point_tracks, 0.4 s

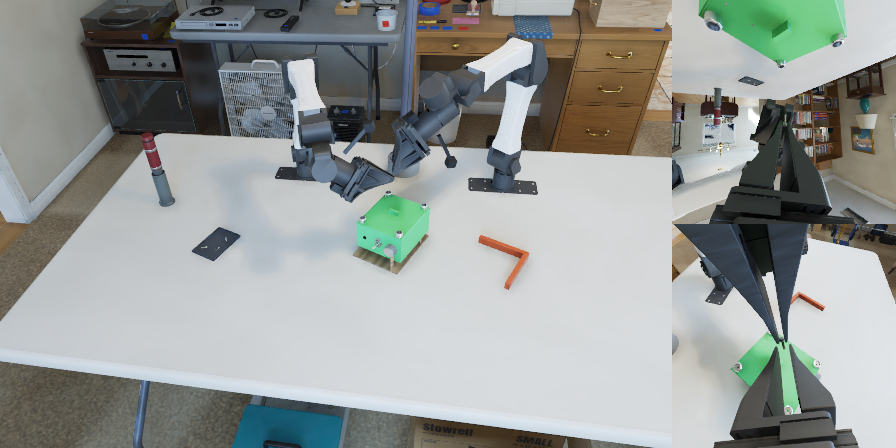R 128 -114 1317, 85 42 31, 13 41 -90, 14. L 147 -130 1312, -77 62 17, 18 45 -87, 6. Camera 979, -5 -77 -64
0: (345.8, 153.1, 1.280)
1: (386.3, 173.6, 1.333)
2: (389.4, 178.3, 1.301)
10: (436.1, 137.1, 1.292)
11: (397.7, 171.2, 1.300)
12: (394.7, 167.2, 1.323)

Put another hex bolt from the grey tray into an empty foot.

0: (338.3, 151.2, 1.278)
1: (379.0, 172.2, 1.331)
2: (381.8, 176.9, 1.300)
10: (436.2, 136.8, 1.291)
11: (397.7, 170.7, 1.301)
12: (395.0, 167.1, 1.322)
